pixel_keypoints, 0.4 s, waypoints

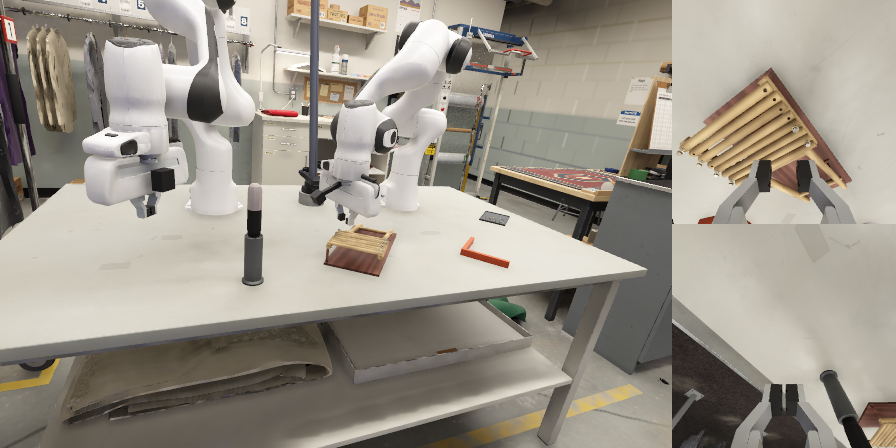R -349 -26 672, -9 94 34, 28 -30 91, 3. L 25 -16 931, -10 93 36, -61 -34 72, 22. Camera 406, 10 -94 -33

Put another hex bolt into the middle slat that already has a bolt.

R306380500306481496317474504 L545420487528482490543490510
